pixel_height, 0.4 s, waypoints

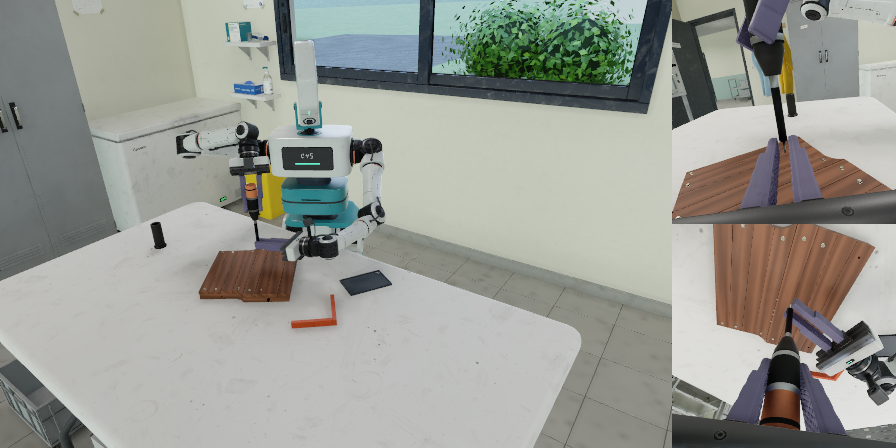R -300 627 1436, 6 84 -54, 99 0 11, 36. L -292 762 1443, -91 11 39, 39 0 92, 14. Base. Camera 875, -2 44 90, 100 4 0

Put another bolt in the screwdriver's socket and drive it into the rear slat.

R252206251500500500464 L267243113503499497500 B500500500
